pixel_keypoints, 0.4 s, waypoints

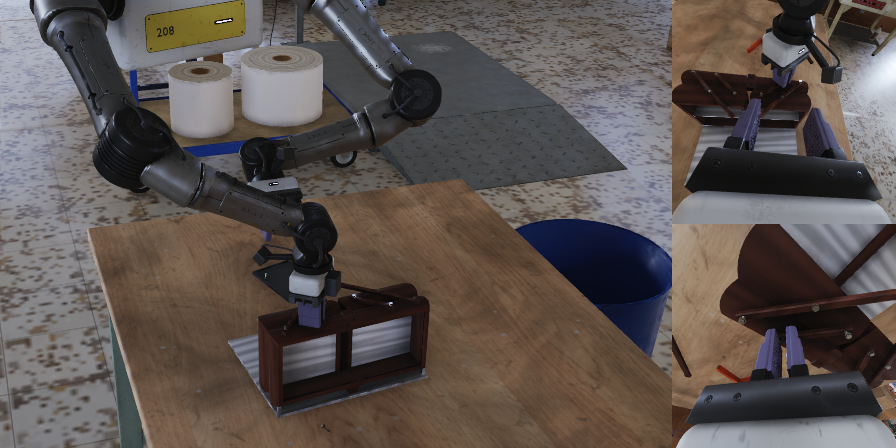R -43 162 1832, -2 88 47, 29 -44 85, 10. L -94 7 1925, 30 74 -61, -94 14 -31, 54. Base. Camera 1174, 2 -89 -46

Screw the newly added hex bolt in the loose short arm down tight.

R477547499480642501470631498 L431435500429508500467500500 B500500500
